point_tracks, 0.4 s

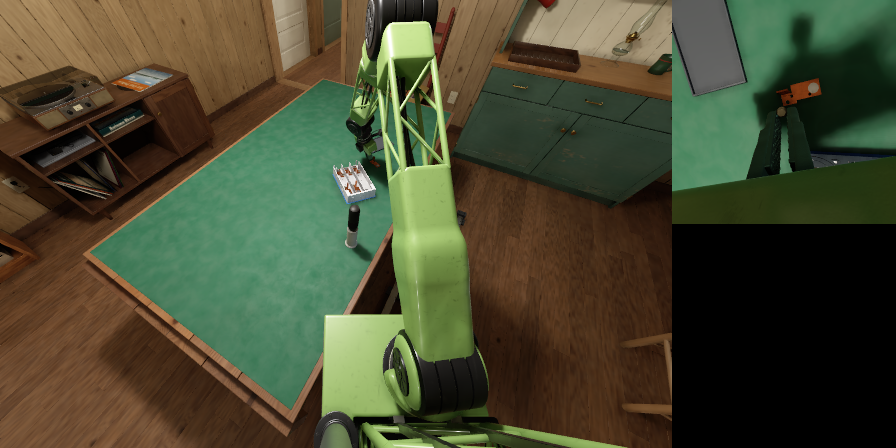R 165 -329 1164, 28 35 89, 52 73 -45, 10. Base. Head 0 54. Camera 783, 0 -59 -81
0: (364.3, 140.3, 1.056)
1: (366.7, 154.6, 1.170)
2: (370.3, 158.3, 1.157)
base: (0.000, 0.000, 0.000)
head: (-0.001, 0.944)

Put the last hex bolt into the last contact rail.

0: (365.0, 144.2, 1.073)
1: (367.9, 158.6, 1.184)
2: (370.2, 161.0, 1.175)
